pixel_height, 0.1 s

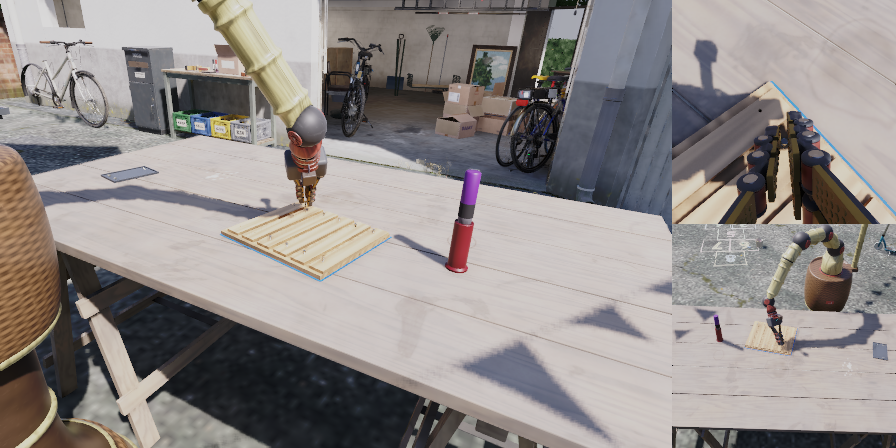R -67 378 1009, -5 78 63, 97 -11 22, 6. Base. Camera 437, 2 41 91, 100 -4 0

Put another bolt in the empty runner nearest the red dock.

R307196055500500499496 B500500500
